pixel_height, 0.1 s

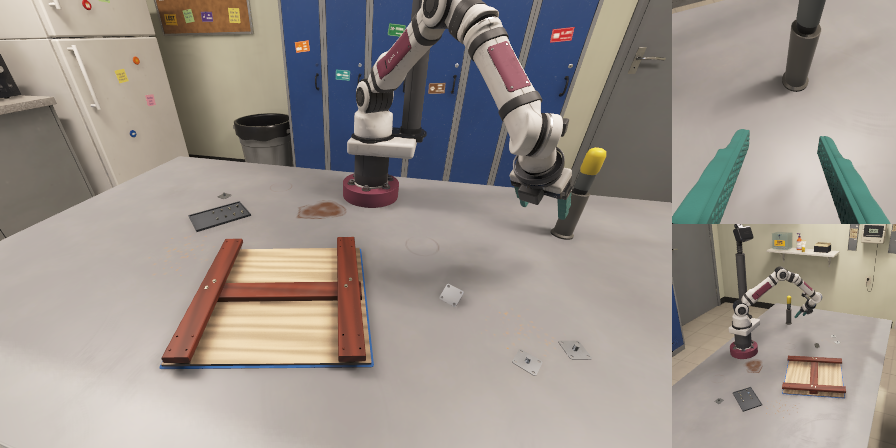R 409 305 550, 53 72 44, 64 -1 -77, 59. Camera 434, -1 52 85, 100 2 0

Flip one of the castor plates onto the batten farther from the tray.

R525218118488498515502
